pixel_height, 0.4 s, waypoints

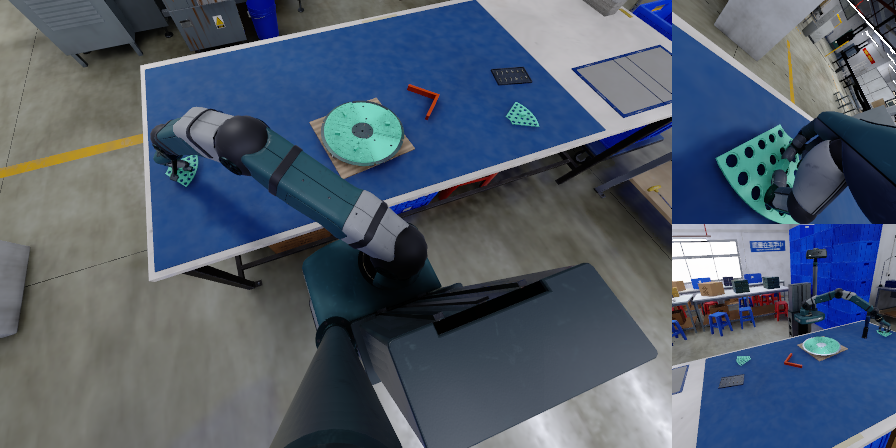R -542 672 473, 5 98 21, -98 0 21, 6, tips 18 32 106, 18 60 108, 7 44 64. Base. Camera 676, 0 93 36, 100 0 0

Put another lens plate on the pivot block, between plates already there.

R183167004515482497497t499502499i501495498m500501500 B500500500
